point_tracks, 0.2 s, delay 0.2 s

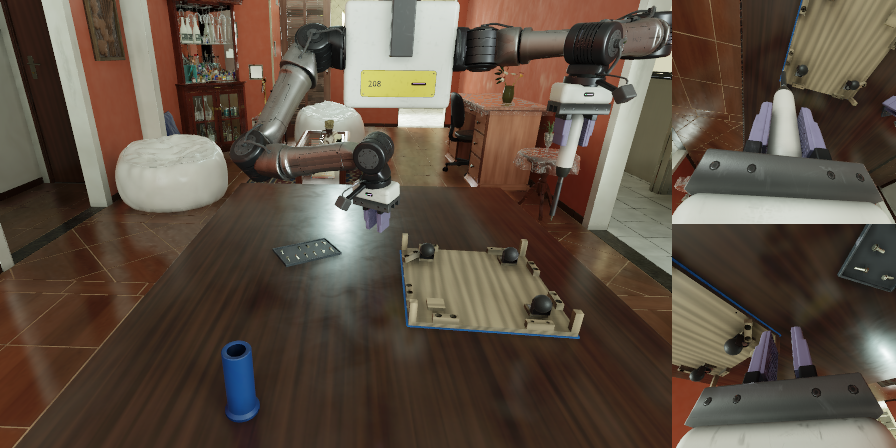R 96 -3 951, 10 86 50, -79 -24 56, 20. L 467 -170 814, -1 92 39, -100 -2 1, 30. Base. Camera 466, 1 -92 -39
0: (374.0, 174.5, 0.890)
1: (383.9, 224.0, 0.940)
2: (369.2, 219.8, 0.962)
10: (584.4, 73.5, 0.768)
11: (556.9, 137.4, 0.814)
12: (582.2, 137.8, 0.814)
base: (0.000, 0.000, 0.000)

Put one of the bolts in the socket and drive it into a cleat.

0: (400.8, 184.3, 0.880)
1: (409.2, 236.1, 0.918)
2: (397.6, 229.9, 0.950)
10: (585.1, 73.0, 0.767)
11: (564.7, 137.1, 0.813)
12: (575.3, 137.2, 0.813)
